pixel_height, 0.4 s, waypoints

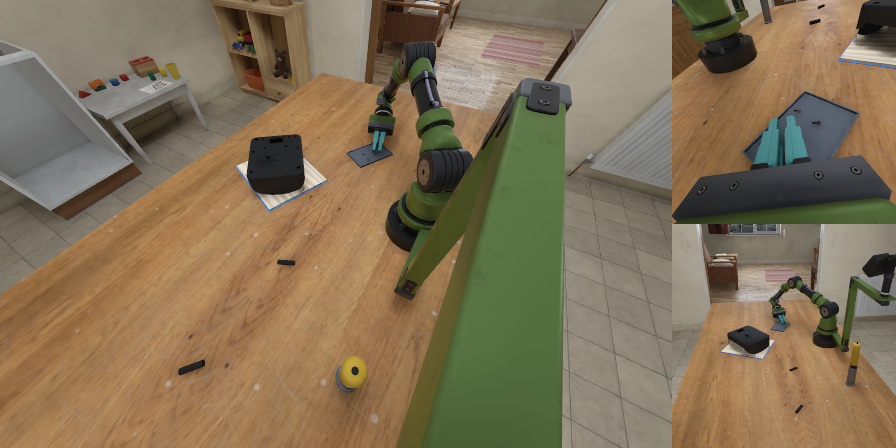R 152 511 716, -20 45 -87, -97 0 22, 10. Camera 537, 0 81 59, 100 0 0

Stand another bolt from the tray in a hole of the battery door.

R376149022500500500500
